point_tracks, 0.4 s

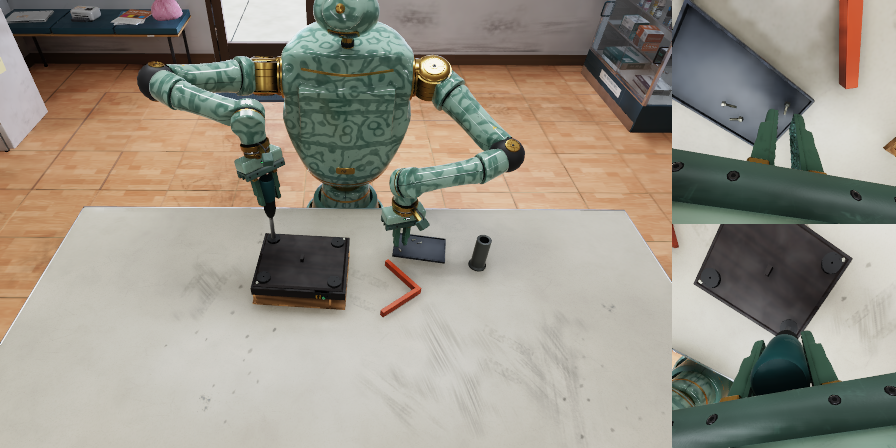R -169 -68 1212, 16 84 52, -76 44 -48, 37. L 183 48 1360, 1 73 68, -97 17 -18, 15. Base. Camera 991, 0 -74 -68
0: (256.5, 152.7, 1.150)
1: (277.4, 191.4, 1.226)
2: (258.7, 200.8, 1.199)
10: (403.2, 208.2, 1.279)
11: (393.6, 241.1, 1.357)
12: (405.1, 239.0, 1.363)
base: (0.000, 0.000, 0.000)

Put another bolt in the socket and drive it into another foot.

0: (256.6, 154.7, 1.154)
1: (276.0, 194.0, 1.227)
2: (260.6, 201.7, 1.204)
10: (403.1, 208.4, 1.278)
11: (393.5, 241.4, 1.357)
12: (405.0, 239.2, 1.363)
